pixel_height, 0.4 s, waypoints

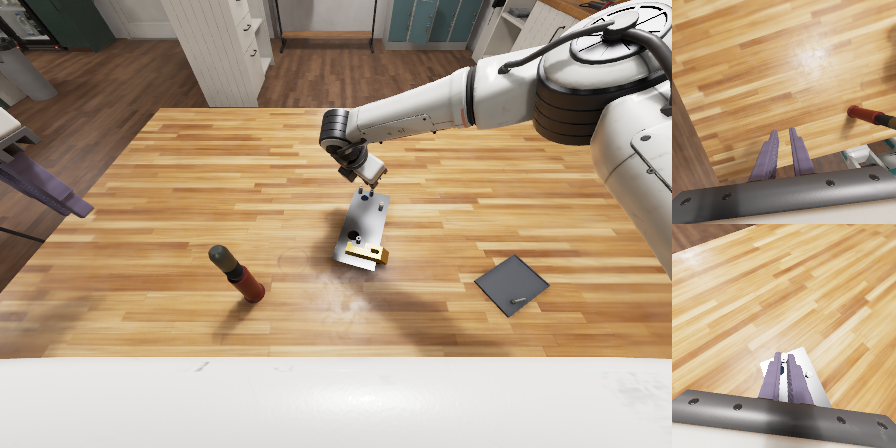R 98 446 456, 36 84 40, 70 4 -72, 11. L -442 292 238, 0 100 0, 99 0 -14, 20. Base. Head 0 55. Camera 524, 0 82 57, 100 0 0

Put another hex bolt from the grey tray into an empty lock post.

R370182072500500500496 L071206233 B500500500
